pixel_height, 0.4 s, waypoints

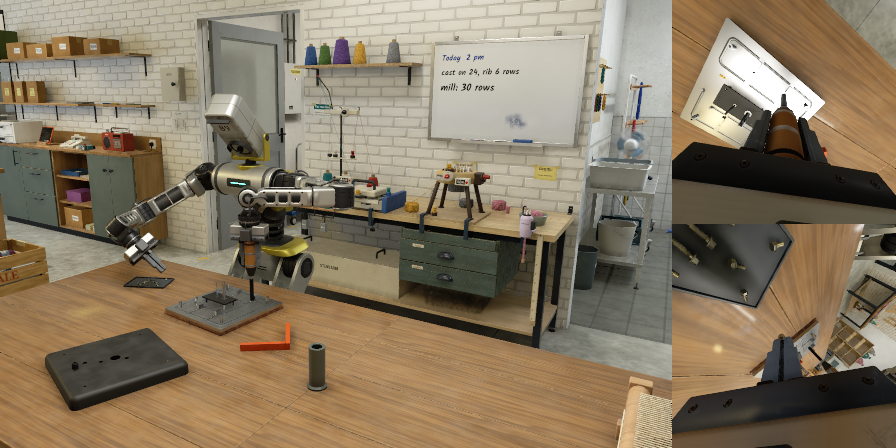R -599 587 1765, 73 67 -15, 57 -48 66, 3. L -266 516 1620, 0 100 0, 98 0 -20, 36. Base. Camera 666, 0 24 97, 100 0 0

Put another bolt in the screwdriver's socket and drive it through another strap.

R162268081522521485498 L250262147500500500464 B500500500
